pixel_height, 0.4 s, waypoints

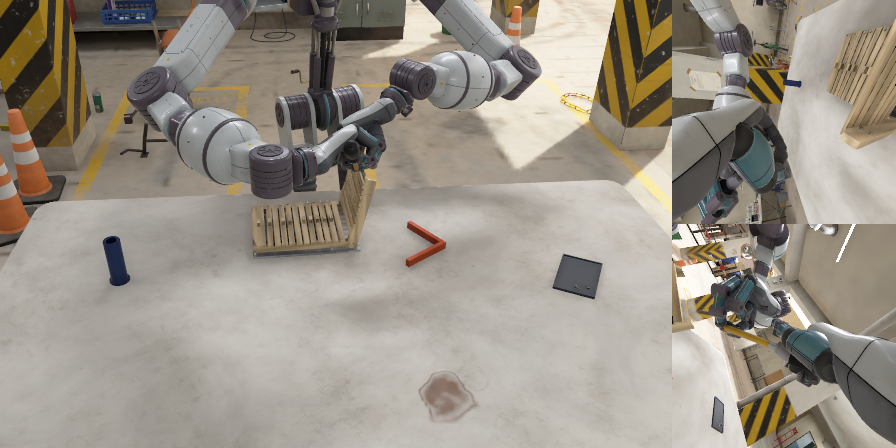R 99 630 1187, 86 51 6, 32 -64 70, 0, tips 86 117 98, 31 58 100, 6 49 87. L 49 698 1300, -6 69 -72, 100 4 -4, 0, tips 24 -51 133, 28 -66 135, 9 -55 79. Base. Camera 966, 0 54 84, 100 0 0

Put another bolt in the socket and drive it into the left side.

R383167336500500500500t497501501i500500495m501502494 L356171268500500500500t501495498i501503499m500500500 B500500500
